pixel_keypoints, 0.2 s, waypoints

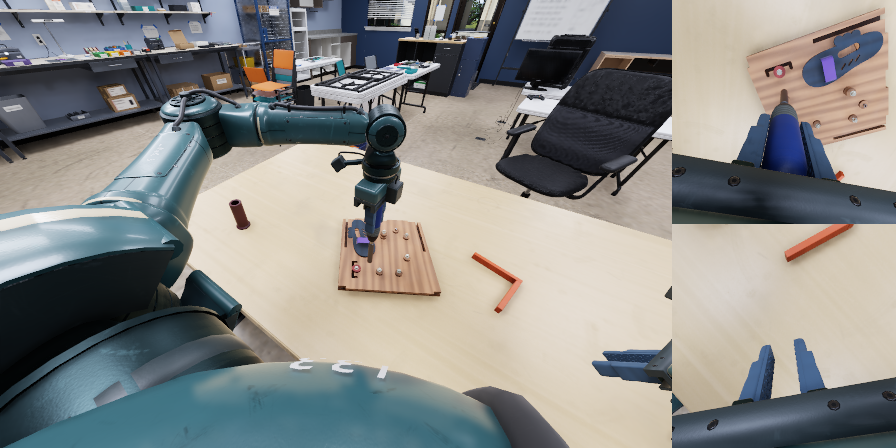R 446 226 363, -15 47 87, 90 -29 31, 24. L 87 -4 510, 3 74 68, 58 -57 59, 32. Base. Head 35 43. Camera 549, 0 -73 -68

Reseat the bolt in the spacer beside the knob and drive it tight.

R879716503764717502778697502 L551431507547496486543503523 B500500500 E499500
